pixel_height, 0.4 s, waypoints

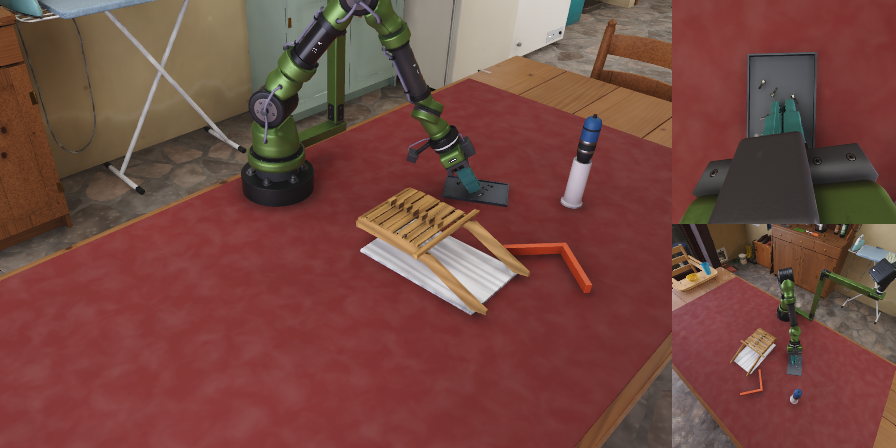R 324 750 1216, 56 83 -5, -9 0 -100, 6. Camera 771, 0 58 82, 100 -1 0

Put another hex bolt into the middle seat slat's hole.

R494180106490541484494
